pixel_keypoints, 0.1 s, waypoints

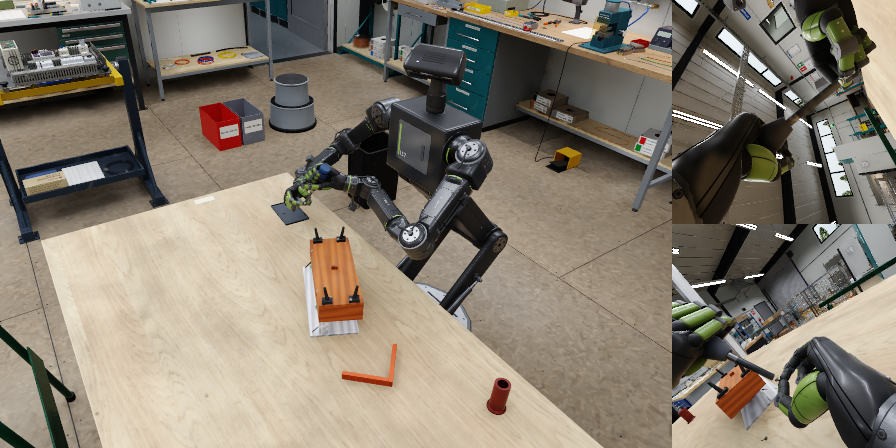R -111 -62 1844, 48 62 -61, -83 9 -56, 0, tips 18 39 106, 19 51 108, 7 45 63, -10 43 57, -22 41 52. L -105 -128 1722, -80 28 -53, 55 69 -47, 0, tips 16 -43 124, 17 -53 123, 6 -42 78, -10 -38 75, -23 -36 72. Base. Camera 1103, 2 -83 -56

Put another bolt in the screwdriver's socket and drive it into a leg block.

R453442499470471499465471499t501513493i503487491m500500499r499500500l501500500 L497427499469443499466437499t503486495i502512495m500498495r500498491l502498488 B500499500
